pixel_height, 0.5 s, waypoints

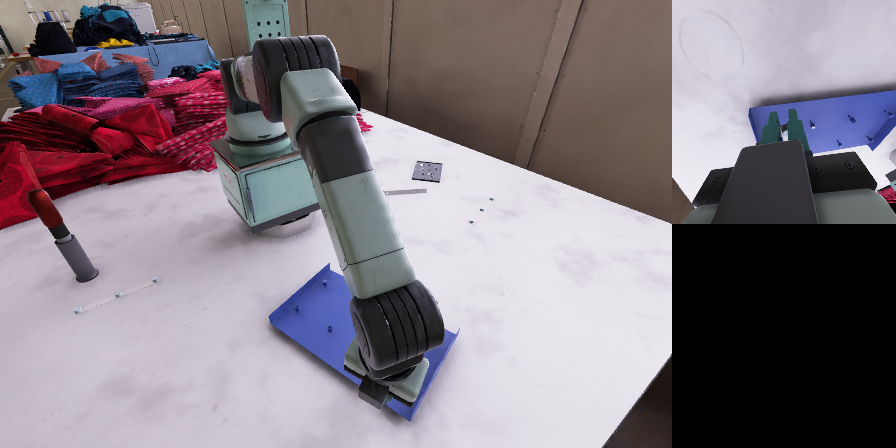R 52 488 263, 1 97 23, -87 -11 49, 14. Camera 553, -2 58 82, 100 3 0

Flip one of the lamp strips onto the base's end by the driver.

R396397038502516504492
